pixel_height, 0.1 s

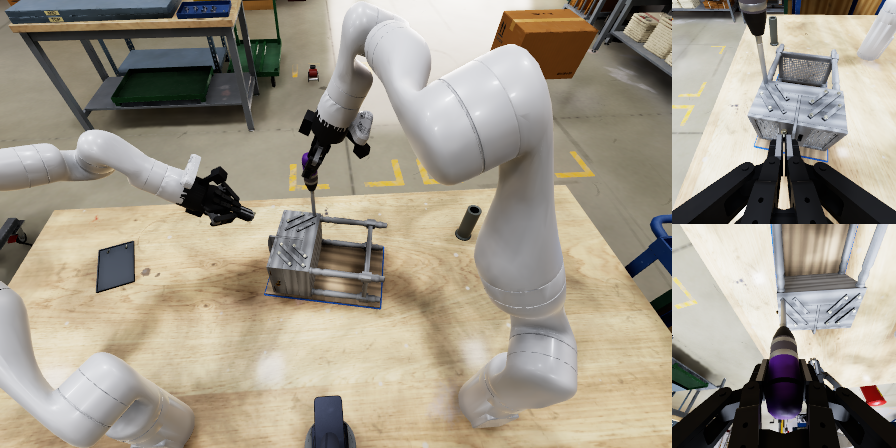R -56 506 589, -38 92 7, -19 0 -98, 33. L -224 618 540, 78 62 5, 6 -1 -100, 2. Camera 821, 0 77 63, 100 0 0

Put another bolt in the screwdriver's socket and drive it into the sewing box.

R310157334500500500489 L243212204500500500498
